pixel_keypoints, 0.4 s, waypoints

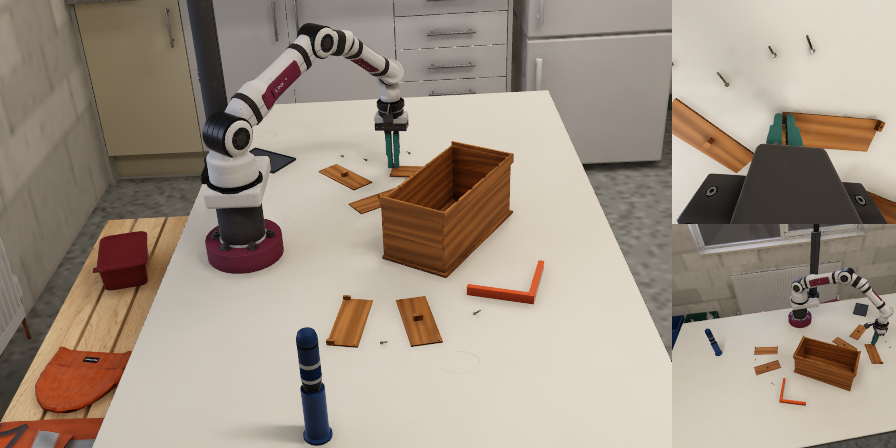R 149 -158 2202, 8 87 49, 97 4 -23, 5. Camera 975, -8 -87 -49

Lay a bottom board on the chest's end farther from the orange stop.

R567273445566343447572343447
